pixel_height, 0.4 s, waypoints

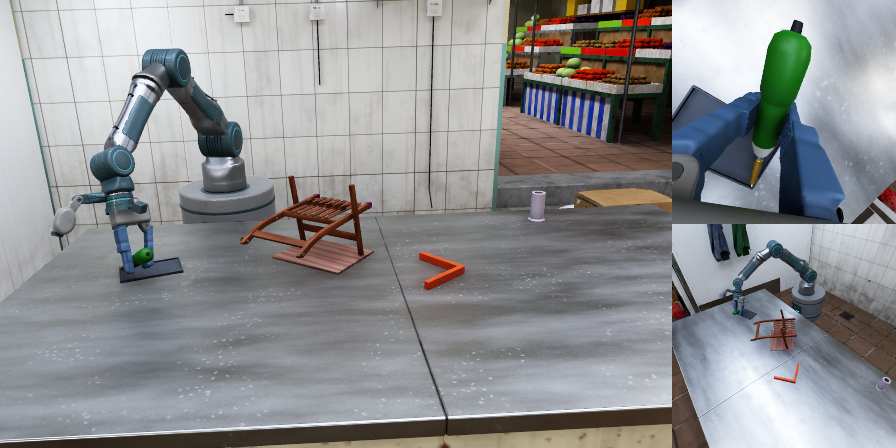R -490 488 1162, 17 92 -35, -76 -10 -64, 25. Base. Camera 534, -1 32 95, 100 3 0

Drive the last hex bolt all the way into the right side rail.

R131267047500500500475
